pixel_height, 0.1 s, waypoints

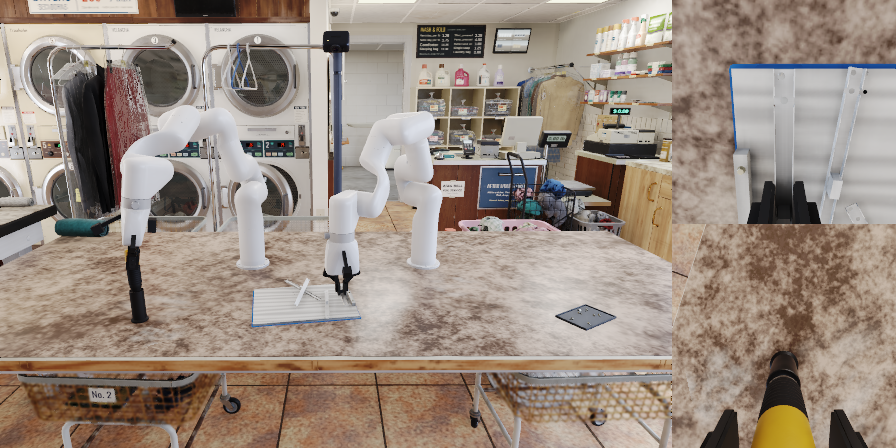R -573 438 1205, -14 99 -6, -36 1 93, 60. L 16 559 1288, 0 100 0, -99 0 -15, 11. Camera 627, 0 27 96, 100 0 0

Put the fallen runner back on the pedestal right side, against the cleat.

R132258189500499500500 L341290053500500500489
